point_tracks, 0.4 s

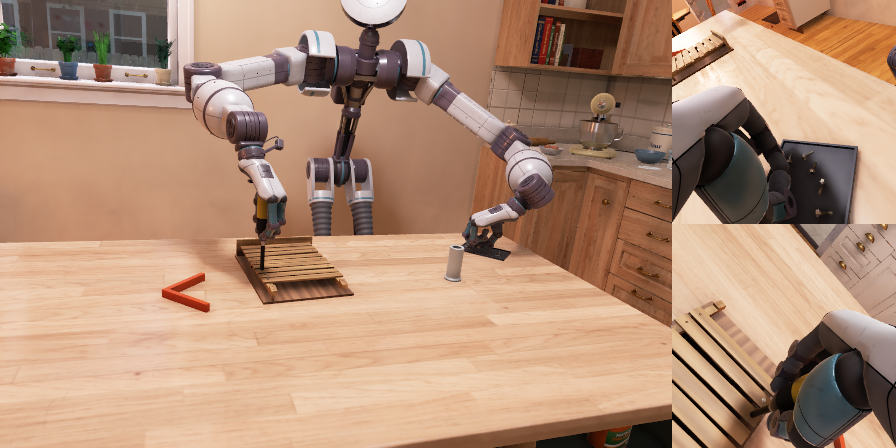R -176 14 1289, -19 92 34, 57 39 -72, 20, tips 22 38 153, 34 78 154, 9 80 154. L 452 77 1689, -15 89 44, 99 9 14, 0, tips 24 -49 133, 28 -65 135, 9 -56 78. Base. Camera 539, 8 -95 -29
0: (270.2, 182.2, 1.248)
1: (258.9, 225.5, 1.303)
2: (266.6, 232.0, 1.274)
3: (0.022, 0.038, 0.153)
4: (0.034, 0.078, 0.154)
5: (0.009, 0.080, 0.154)
10: (486.7, 213.6, 1.636)
11: (479.4, 247.5, 1.690)
12: (473.5, 246.9, 1.688)
13: (0.024, -0.049, 0.133)
14: (0.028, -0.065, 0.135)
15: (0.009, -0.056, 0.078)
base: (0.000, 0.000, 0.000)

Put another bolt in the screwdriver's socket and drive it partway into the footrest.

0: (282.3, 182.9, 1.269)
1: (265.9, 226.7, 1.308)
2: (270.7, 230.8, 1.289)
3: (0.023, 0.062, 0.145)
4: (0.032, 0.069, 0.152)
5: (0.008, 0.067, 0.149)
10: (484.1, 206.8, 1.618)
11: (480.6, 240.6, 1.676)
12: (474.6, 240.8, 1.674)
13: (0.025, -0.052, 0.131)
14: (0.029, -0.061, 0.133)
15: (0.009, -0.056, 0.079)
